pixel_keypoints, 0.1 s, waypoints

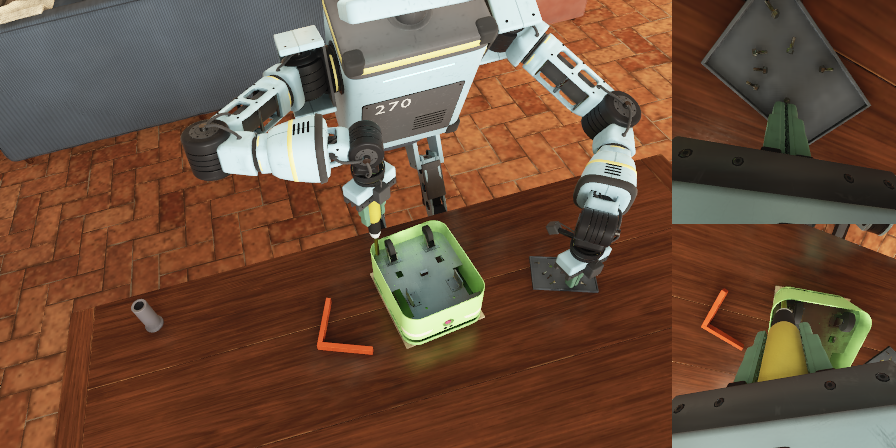R 83 -22 1119, 13 62 77, 73 -59 35, 36. L 569 137 1208, 13 63 77, 89 -41 19, 2. Base. Camera 1862, -13 -63 -77

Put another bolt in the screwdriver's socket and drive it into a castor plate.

R532430505529495506543477503 L746540500736581499731585500 B500500500
